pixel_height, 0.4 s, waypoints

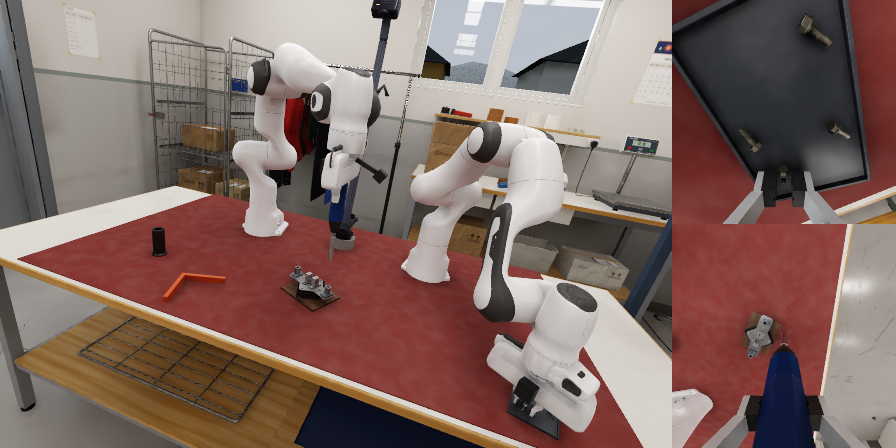R 37 213 781, 0 100 0, -31 0 -95, 34. L 491 557 528, 0 100 1, 57 1 -82, 12. Camera 576, 5 35 94, 99 -13 0

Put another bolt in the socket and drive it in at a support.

R338194364500501500490 L523406017500497500500
